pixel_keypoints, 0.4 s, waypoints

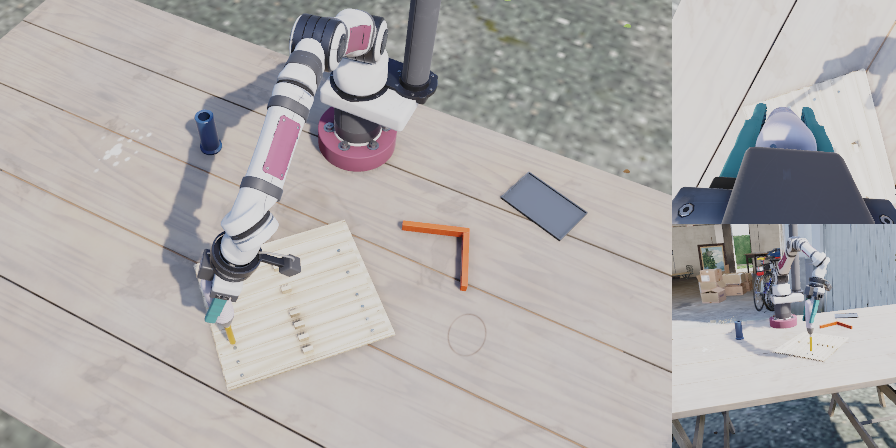R -191 124 1016, -34 51 79, 5 -83 56, 36. Camera 1091, 0 -56 -83

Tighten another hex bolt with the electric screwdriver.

R393560495375633498380594493
